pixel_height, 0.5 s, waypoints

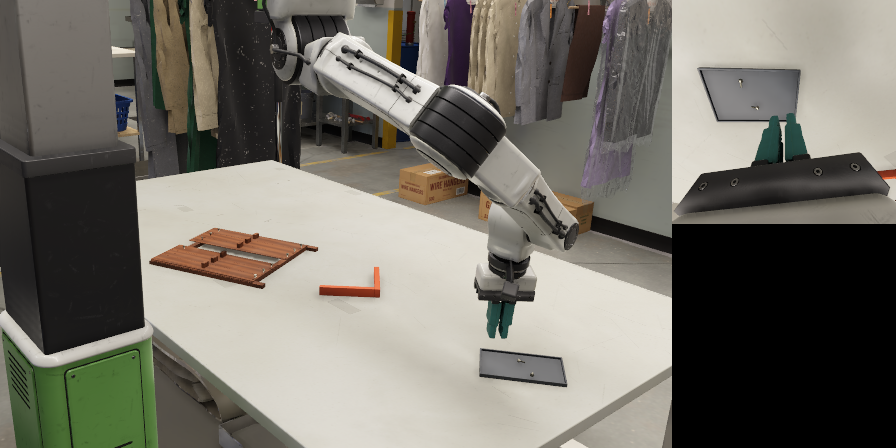R 303 576 1160, -1 99 14, -100 -1 -2, 10. Base. Camera 644, 1 32 95, 100 -3 0

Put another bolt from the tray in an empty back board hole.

R535340059503536499500 B500500500
